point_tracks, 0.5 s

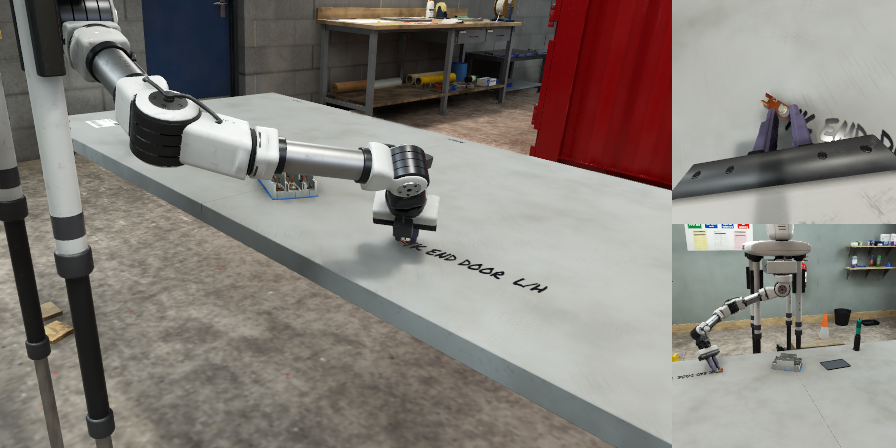R 133 20 1102, 11 46 88, 97 13 -19, 18. Base. Camera 1210, 4 -92 -38
0: (405.2, 202.4, 0.996)
1: (395.4, 232.3, 1.106)
2: (415.3, 234.9, 1.099)
base: (0.000, 0.000, 0.000)

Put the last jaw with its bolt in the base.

0: (403.6, 194.7, 0.990)
1: (396.6, 227.5, 1.097)
2: (413.3, 229.9, 1.090)
